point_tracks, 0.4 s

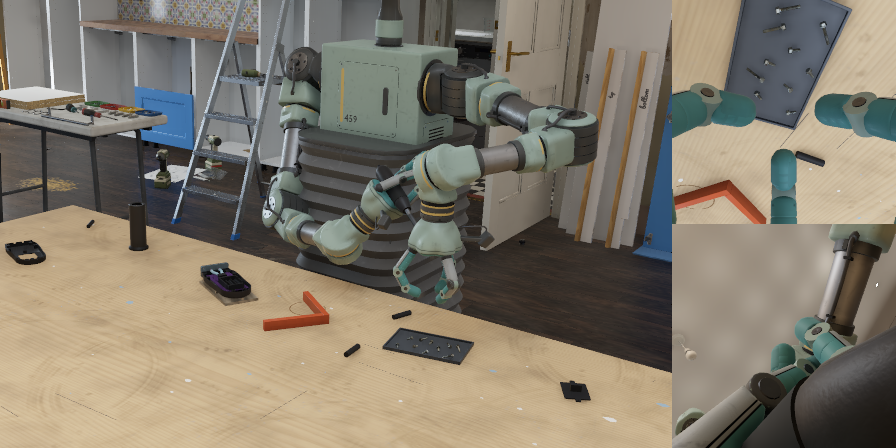R 170 -120 1762, 67 -67 -33, 63 28 72, 24, tips 0 27 134, 11 11 154, -14 8 155. L 174 133 1602, -3 96 29, 43 28 -86, 40, tips 0 29 133, 24 -14 133, -24 -14 133. Base. Camera 689, 3 -96 -29
0: (378.8, 203.5, 1.801)
1: (413.8, 159.3, 1.746)
2: (426.1, 166.6, 1.777)
3: (0.000, 0.027, 0.134)
4: (0.011, 0.011, 0.154)
5: (-0.014, 0.008, 0.155)
10: (434.8, 233.0, 1.567)
11: (439.5, 301.8, 1.576)
12: (422.1, 290.2, 1.628)
13: (0.000, 0.029, 0.133)
14: (0.024, -0.014, 0.133)
15: (-0.024, -0.014, 0.133)
base: (0.000, 0.000, 0.000)

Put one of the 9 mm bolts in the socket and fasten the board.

0: (378.8, 202.8, 1.800)
1: (413.5, 158.4, 1.744)
2: (426.8, 166.4, 1.778)
3: (0.001, 0.036, 0.127)
4: (0.013, 0.009, 0.155)
5: (-0.015, 0.004, 0.155)
10: (411.1, 263.3, 1.614)
11: (415.9, 326.4, 1.639)
12: (399.3, 321.2, 1.660)
13: (0.000, 0.020, 0.132)
14: (0.011, -0.007, 0.132)
15: (-0.013, -0.008, 0.133)
